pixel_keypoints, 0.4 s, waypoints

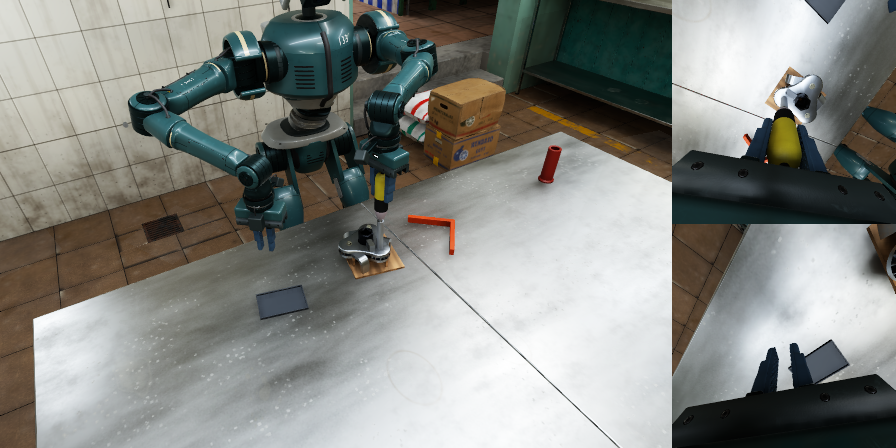R -171 51 1098, 3 79 61, 98 9 -16, 17. L 106 -71 1031, 3 79 61, -63 -46 62, 33. Base. Camera 806, -3 -79 -62

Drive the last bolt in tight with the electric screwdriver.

R423470500 L548360480542431472548436491
